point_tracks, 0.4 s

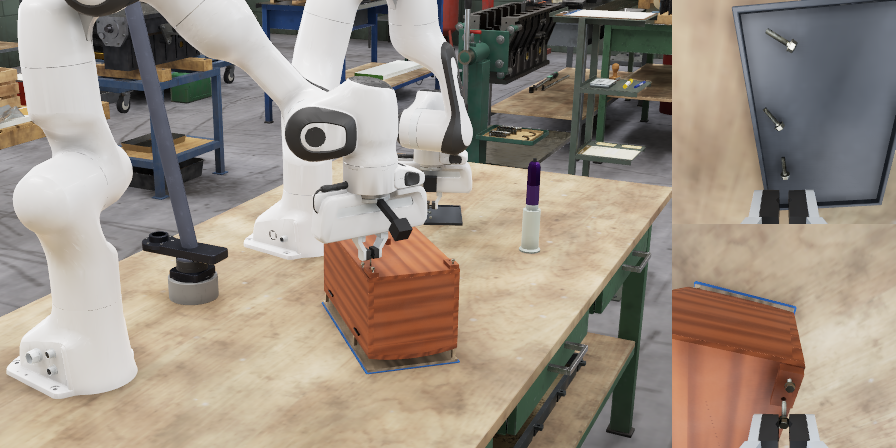R 56 45 1599, 1 95 32, -88 16 -45, 6. L 236 -50 2413, 1 95 31, 99 4 -15, 5. Camera 757, -1 -95 -32
0: (369.2, 180.5, 1.560)
1: (375.9, 249.1, 1.604)
2: (362.2, 251.9, 1.593)
10: (430.8, 155.9, 2.376)
11: (434.9, 202.9, 2.411)
12: (424.6, 202.6, 2.415)

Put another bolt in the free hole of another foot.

0: (369.2, 181.1, 1.562)
1: (374.2, 250.0, 1.605)
2: (363.7, 252.1, 1.596)
10: (430.9, 159.3, 2.384)
11: (435.2, 206.0, 2.420)
12: (424.0, 205.7, 2.423)
